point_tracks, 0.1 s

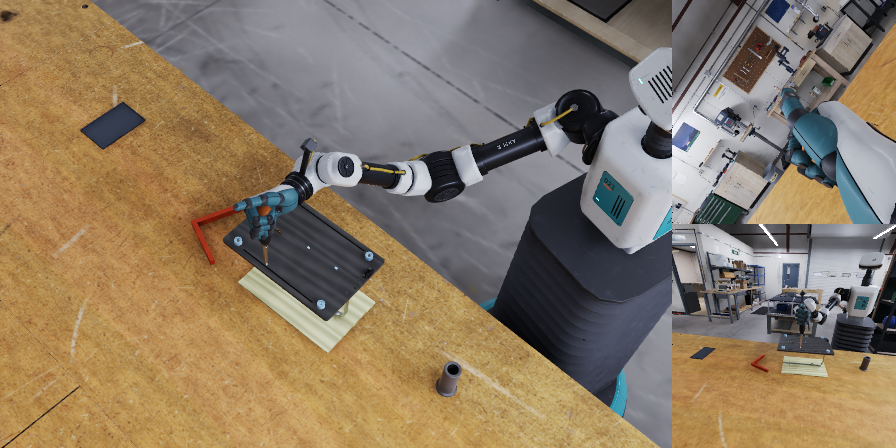R -140 25 1587, 4 77 -64, -100 -3 -9, 0, tips 54 100 78, 22 32 65, 5 28 62, -11 29 65, -28 37 70. Base. Camera 1703, 5 -58 -81
0: (263.7, 189.9, 1.664)
1: (267.8, 236.1, 1.588)
2: (257.5, 235.8, 1.586)
3: (0.054, 0.100, 0.078)
4: (0.022, 0.032, 0.065)
5: (0.005, 0.028, 0.062)
6: (-0.011, 0.029, 0.065)
7: (-0.028, 0.037, 0.070)
base: (0.000, 0.000, 0.000)

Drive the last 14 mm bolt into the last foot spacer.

0: (276.3, 193.4, 1.637)
1: (285.6, 240.2, 1.563)
2: (275.1, 240.5, 1.560)
3: (0.055, 0.100, 0.078)
4: (0.022, 0.035, 0.062)
5: (0.005, 0.033, 0.058)
6: (-0.011, 0.031, 0.060)
7: (-0.028, 0.037, 0.068)
